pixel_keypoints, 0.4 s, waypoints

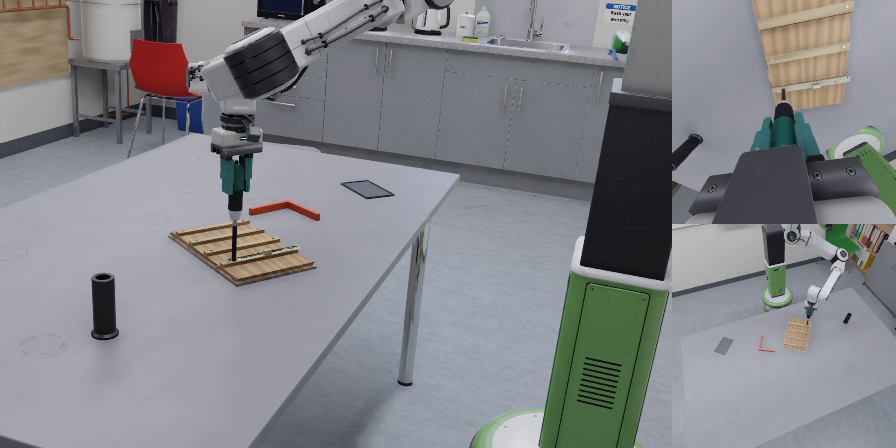R -208 -78 1621, -6 94 34, 78 -16 60, 30. Base. Camera 682, 7 -94 -34

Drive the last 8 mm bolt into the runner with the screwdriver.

R430394450411466477420463466
